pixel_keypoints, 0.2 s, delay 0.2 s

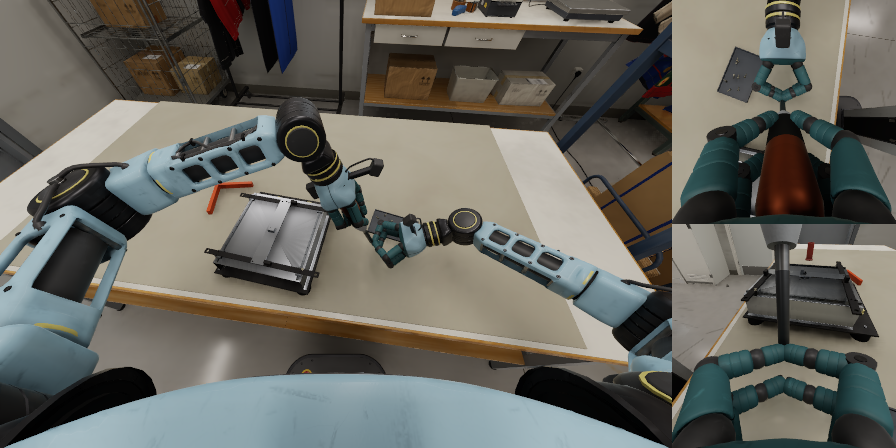R 91 59 584, -91 24 35, 0 -82 57, 0, tips 19 -4 109, 19 5 109, -19 6 107, -19 -5 110. L 41 -14 477, 41 53 74, -1 81 -58, 11, tips 19 14 130, 19 -13 130, -19 -4 129, -19 5 129. Base. Head 0 55. Camera 607, 0 -57 -82

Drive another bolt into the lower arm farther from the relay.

R582517502535537502534527502t500498499i500501498m500501500r500500497 L494433502518496508519484494t497484493i510525487m504533471r500471480 B500500500
